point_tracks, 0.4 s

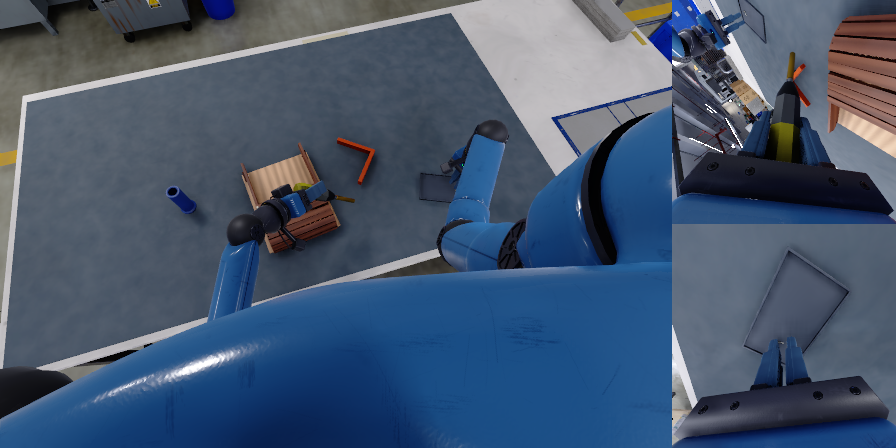R 374 -130 954, 0 38 93, -55 -78 31, 11. L -55 -86 772, 56 -46 69, -74 11 67, 38. Base. Camera 880, 0 -37 -93
0: (471.8, 159.0, 0.843)
1: (459.2, 184.8, 0.949)
2: (452.4, 177.3, 0.959)
10: (280.4, 209.2, 0.689)
11: (305.3, 190.6, 0.792)
12: (321.2, 186.4, 0.753)
base: (0.000, 0.000, 0.000)

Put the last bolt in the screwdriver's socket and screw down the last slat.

0: (472.2, 157.4, 0.846)
1: (461.3, 181.2, 0.955)
2: (451.4, 178.0, 0.959)
10: (280.2, 209.3, 0.689)
11: (306.5, 190.2, 0.787)
12: (319.7, 186.7, 0.755)
